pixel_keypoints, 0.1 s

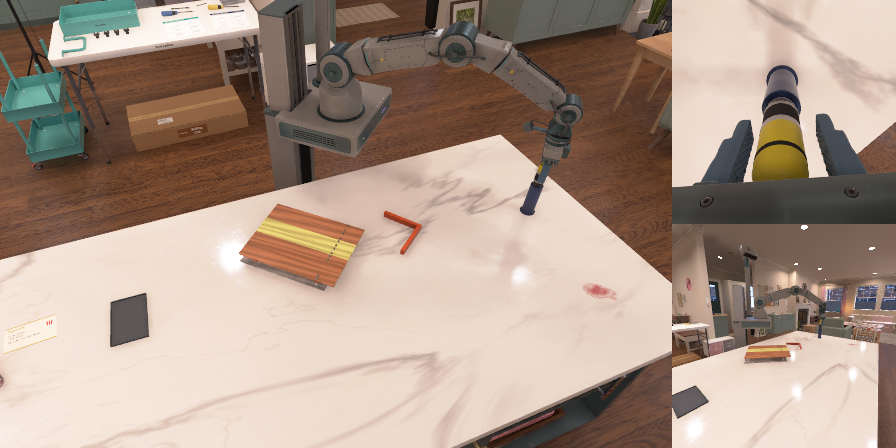R 644 -158 1409, 0 71 71, 40 -65 65, 52. Base. Camera 1047, -1 -71 -70

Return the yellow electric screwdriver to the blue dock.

R719367489705426490707406490 B500500500
